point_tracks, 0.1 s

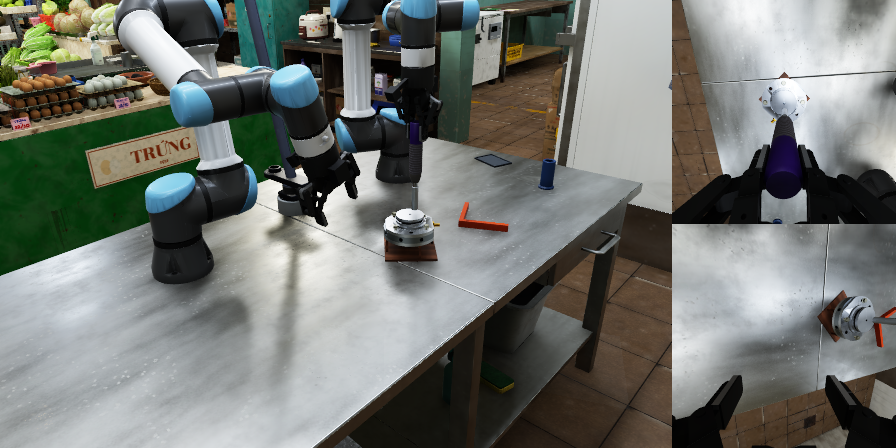R 3 -35 1094, 27 73 63, 66 -62 43, 85. L 191 -222 1277, 5 90 43, -66 -29 69, 31. Camera 673, -4 -90 -43
0: (319.1, 157.7, 1.019)
1: (319.1, 221.6, 1.071)
2: (353.2, 190.3, 1.116)
10: (416.6, 77.1, 1.226)
11: (407.7, 127.0, 1.295)
12: (424.1, 130.7, 1.260)

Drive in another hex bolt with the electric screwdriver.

0: (319.1, 157.8, 1.019)
1: (319.1, 221.6, 1.071)
2: (353.2, 190.3, 1.116)
10: (406.4, 80.0, 1.206)
11: (402.7, 131.8, 1.264)
12: (409.1, 133.3, 1.250)
